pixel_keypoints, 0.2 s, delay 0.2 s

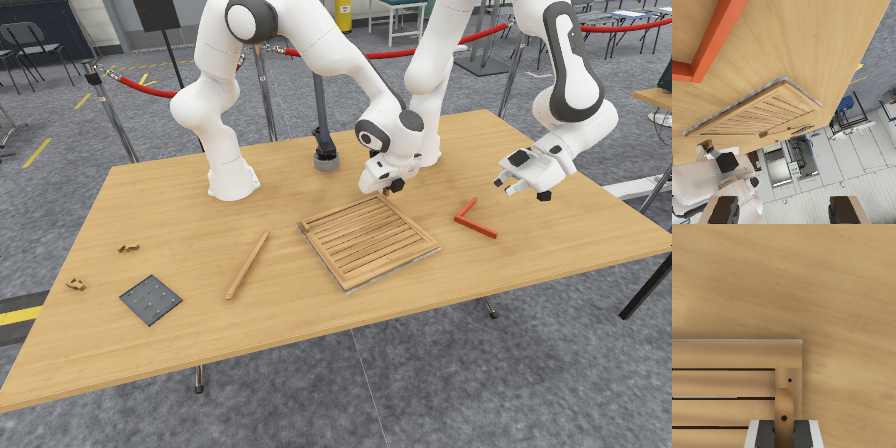R 157 -115 1098, -12 52 85, 88 -34 33, 10. L 442 -101 897, -76 60 26, 0 40 -92, 55. Camera 1467, -5 -75 -65

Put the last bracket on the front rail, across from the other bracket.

R557415520545452520550450517 L708397500673448500660435500
